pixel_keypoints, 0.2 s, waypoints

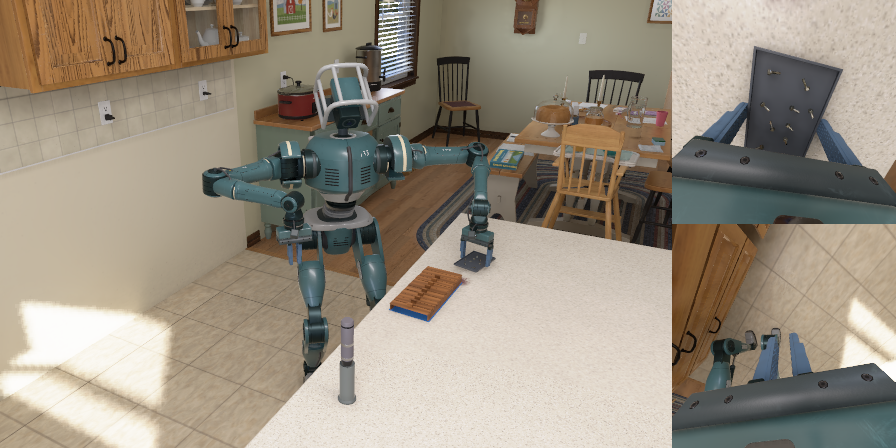R -138 122 1909, 0 92 39, -95 13 -30, 17. L 528 133 2154, 1 92 39, -74 -26 62, 96. Base. Camera 985, 0 -92 -39

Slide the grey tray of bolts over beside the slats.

R457503500463551500453554500 L631507501617544498640556503 B500500500
